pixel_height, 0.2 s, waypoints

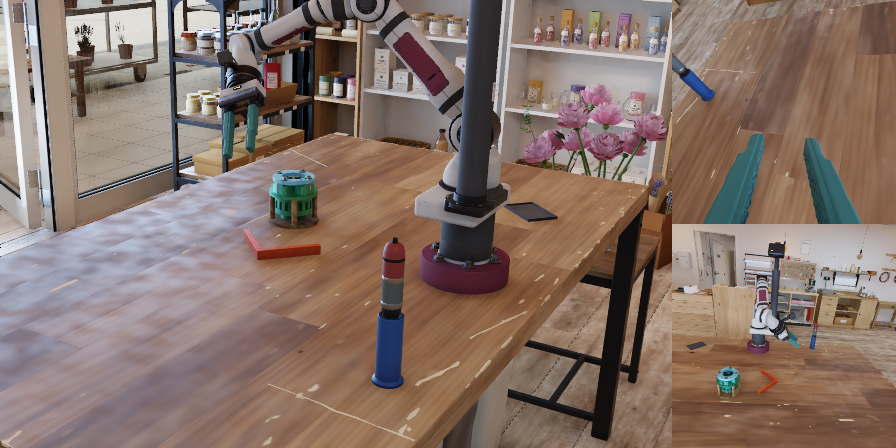R -166 416 1588, 2 63 -78, -89 36 27, 36. Camera 665, 1 33 94, 100 -3 0

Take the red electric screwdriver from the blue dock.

R238150257511488493502
